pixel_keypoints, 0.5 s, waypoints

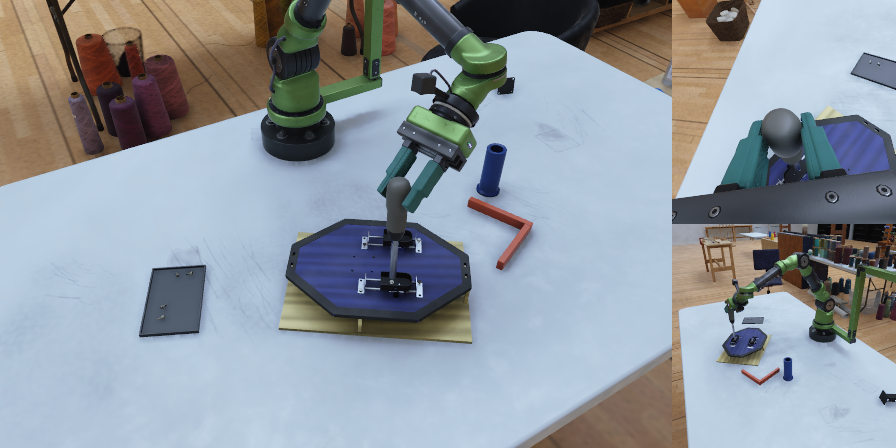R 89 -40 806, -55 83 -2, -72 -46 52, 34. Camera 768, -1 -73 -68

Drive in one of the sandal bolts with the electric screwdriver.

R609352502575468506551447499
